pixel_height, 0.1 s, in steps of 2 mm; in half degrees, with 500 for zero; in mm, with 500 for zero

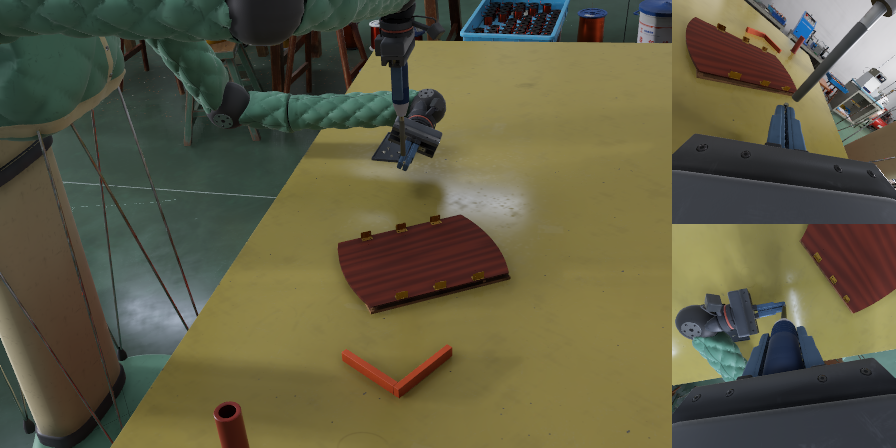R 78 631 1490, 0 100 1, -28 1 -96, 36. L 78 811 1501, -35 21 -91, -89 -37 26, 2. Camera 1655, -5 54 84, 100 9 0

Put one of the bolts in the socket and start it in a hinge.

R399088513500500500464 L403160425500500500499
